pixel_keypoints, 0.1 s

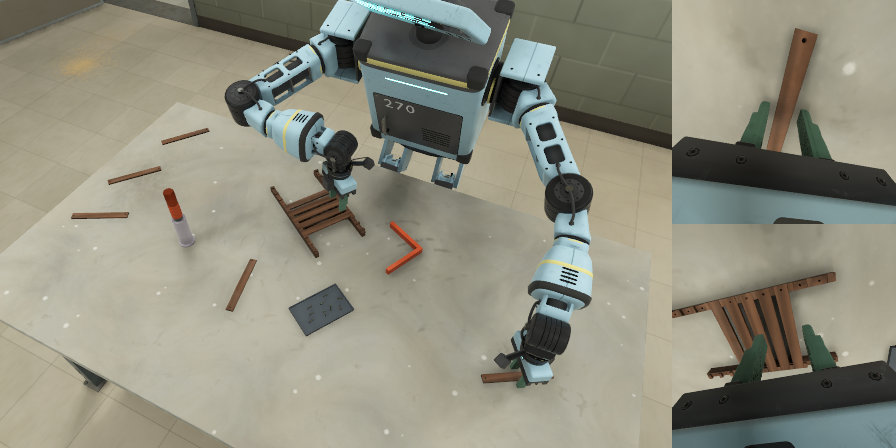R 5 -69 1384, -4 60 80, 49 71 -50, 46. L 438 361 1140, 0 65 76, -8 -76 64, 36. Base. Camera 1118, 0 -65 -76

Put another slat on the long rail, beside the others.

R502421500 L695691501675707501683740501
